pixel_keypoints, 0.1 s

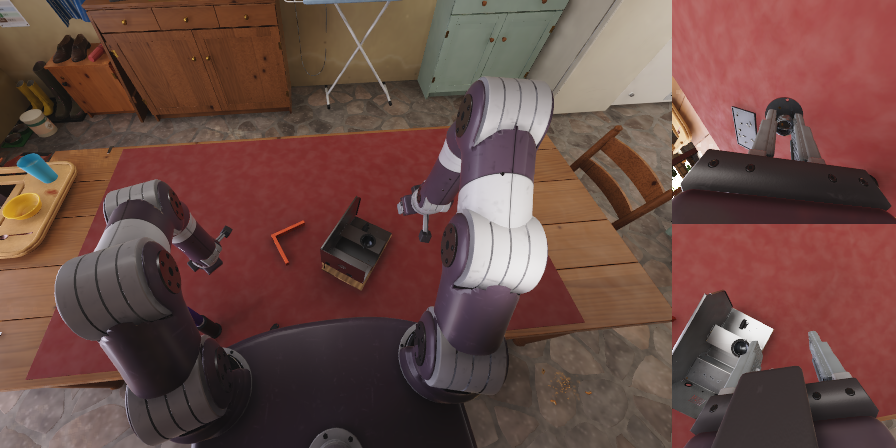R 227 -51 844, 6 4 100, 98 -18 -5, 68. L -412 115 909, -40 22 89, 64 76 10, 23. Base. Camera 1693, 0 -54 -84

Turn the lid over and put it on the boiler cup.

R583468512559471511589462508 L375544501372548497368540497 B500500500
